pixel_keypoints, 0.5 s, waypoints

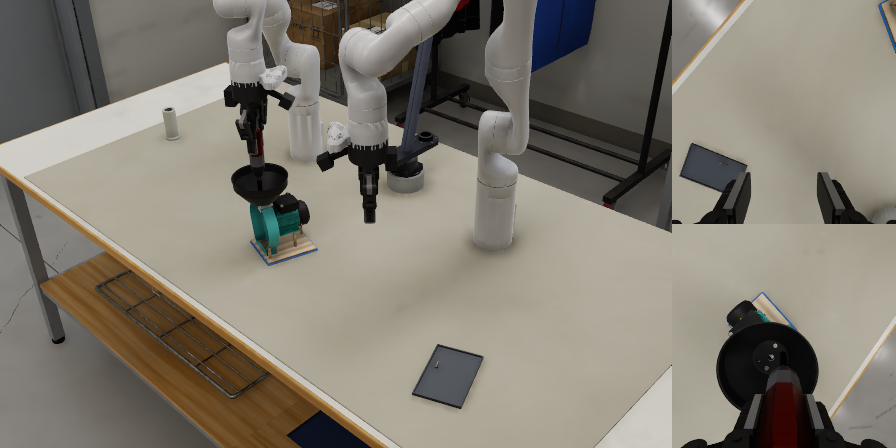R -176 -182 1743, 4 85 53, -27 52 -81, 30. L 64 -37 1547, 4 84 54, 1 -54 84, 50. Camera 1095, -4 -84 -54

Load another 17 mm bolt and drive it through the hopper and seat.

R413300502422372499416383504
